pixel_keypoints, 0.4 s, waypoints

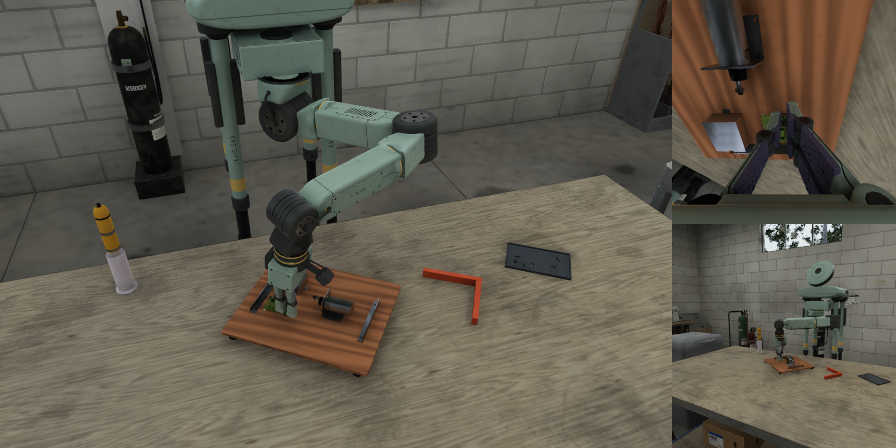R -97 165 1010, -9 74 67, -40 59 -70, 6. Base. Camera 779, -1 -81 -58

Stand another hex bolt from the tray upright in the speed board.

R454562505455616503450627507
